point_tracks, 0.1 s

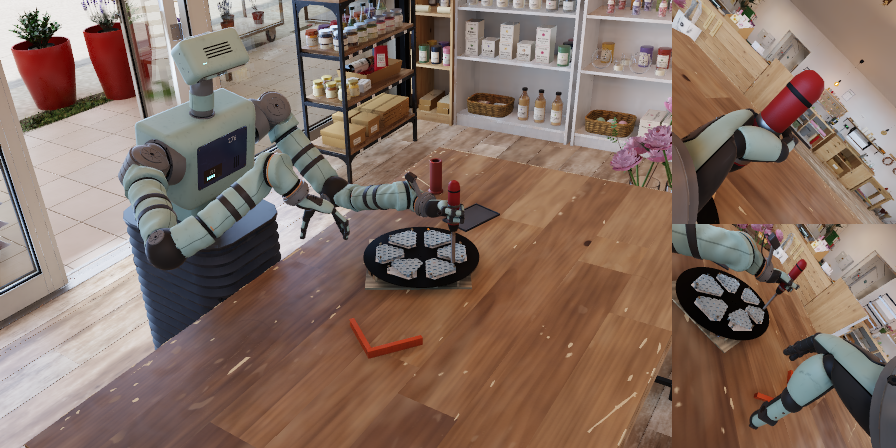R -28 24 1606, 7 88 48, 100 -5 -6, 81, tips 13 -11 103, 18 87 105, 3 89 105. L 290 -5 1657, 6 47 -88, -100 1 -6, 0, tips 30 -53 86, 17 -31 58, 5 -30 57. Base. Camera 1007, -7 -87 -48
0: (318.7, 187.1, 1.548)
1: (301.7, 234.5, 1.609)
2: (344.6, 232.3, 1.602)
3: (0.013, -0.011, 0.103)
4: (0.018, 0.087, 0.105)
5: (0.003, 0.089, 0.105)
10: (445.6, 198.9, 1.763)
11: (451.5, 220.8, 1.656)
12: (459.7, 220.7, 1.657)
13: (0.030, -0.053, 0.086)
14: (0.017, -0.031, 0.058)
15: (0.005, -0.030, 0.057)
base: (0.000, 0.000, 0.000)

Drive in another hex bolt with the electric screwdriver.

0: (318.6, 187.0, 1.548)
1: (301.6, 234.4, 1.609)
2: (344.5, 232.2, 1.602)
4: (0.018, 0.089, 0.104)
10: (445.5, 198.6, 1.762)
11: (451.4, 220.6, 1.656)
12: (459.6, 220.6, 1.657)
13: (0.029, -0.055, 0.085)
14: (0.018, -0.039, 0.047)
15: (0.004, -0.038, 0.048)
